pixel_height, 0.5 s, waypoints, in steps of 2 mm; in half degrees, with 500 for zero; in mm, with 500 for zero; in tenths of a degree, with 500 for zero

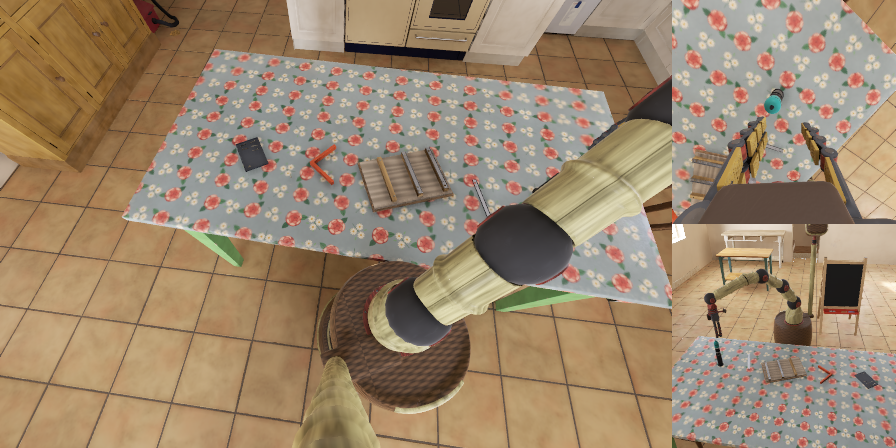R 753 576 473, 1 100 0, 50 0 -87, 56. Base. Camera 1623, 0 91 41, 100 0 0

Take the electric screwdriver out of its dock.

R609142521501534500500 B500500500
